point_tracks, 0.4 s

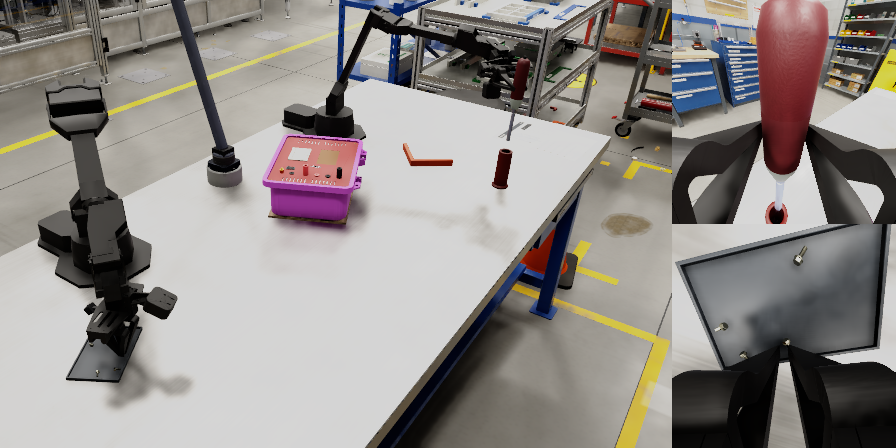R -399 237 1196, -2 87 48, 16 -48 87, 7. L 490 -364 1712, 23 71 -66, -97 8 -24, 35. Camera 852, 3 -86 -52
0: (112.6, 296.8, 1.138)
1: (119.0, 353.9, 1.184)
2: (125.5, 344.4, 1.208)
10: (499.7, 62.8, 1.791)
11: (508.3, 87.7, 1.705)
12: (526.6, 87.0, 1.718)

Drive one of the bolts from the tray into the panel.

0: (112.5, 295.9, 1.138)
1: (118.9, 352.5, 1.186)
2: (125.5, 342.9, 1.210)
10: (499.7, 62.9, 1.791)
11: (509.9, 87.7, 1.706)
12: (524.9, 87.1, 1.717)
